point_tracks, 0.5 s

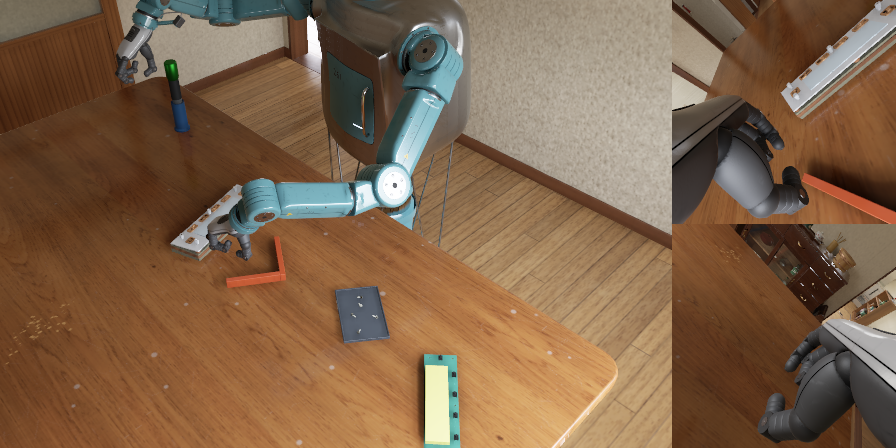R -509 -371 1687, 1 76 64, -68 48 -55, 19, tips 17 23 106, 17 70 108, 6 43 74. L -227 69 1416, 2 77 64, 90 27 -35, 14, tips 17 -26 106, 17 -68 108, 7 -44 75. Base. Camera 1044, -1 -77 -64
0: (128.3, 35.6, 1.609)
1: (144.7, 77.0, 1.697)
2: (132.1, 82.4, 1.676)
3: (0.017, 0.023, 0.106)
4: (0.017, 0.070, 0.108)
5: (0.006, 0.043, 0.074)
10: (223.4, 211.7, 1.339)
11: (237.0, 256.8, 1.411)
12: (223.7, 252.3, 1.422)
13: (0.017, -0.026, 0.106)
14: (0.017, -0.068, 0.108)
15: (0.007, -0.044, 0.075)
base: (0.000, 0.000, 0.000)

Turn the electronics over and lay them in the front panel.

0: (128.4, 35.5, 1.609)
1: (144.9, 76.9, 1.697)
2: (132.2, 82.2, 1.675)
5: (0.006, 0.044, 0.073)
10: (223.6, 211.7, 1.339)
11: (237.2, 256.8, 1.411)
12: (223.9, 252.2, 1.422)
15: (0.007, -0.044, 0.074)
base: (-0.017, 0.120, 0.115)
